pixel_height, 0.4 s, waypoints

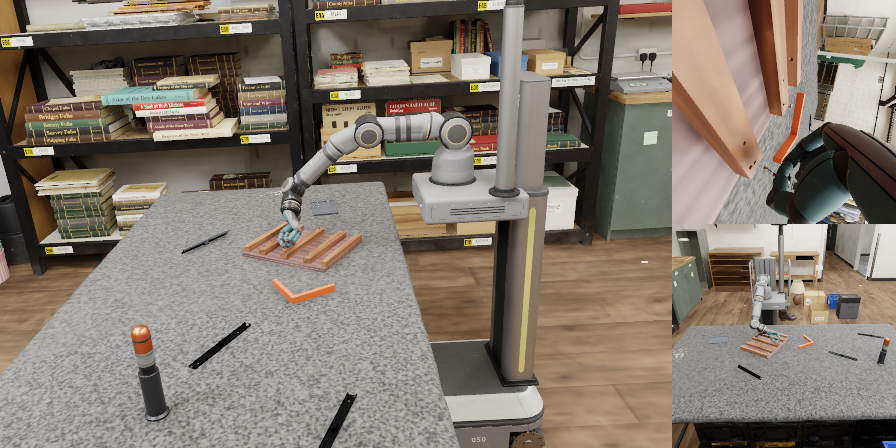R -208 690 1610, -59 64 -49, 64 0 -77, 0, tips 15 34 90, 16 44 92, 5 37 58. Base. Camera 743, -2 36 93, 100 6 0

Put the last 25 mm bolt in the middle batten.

R281247049500500500500t501502500i501498498m500500500
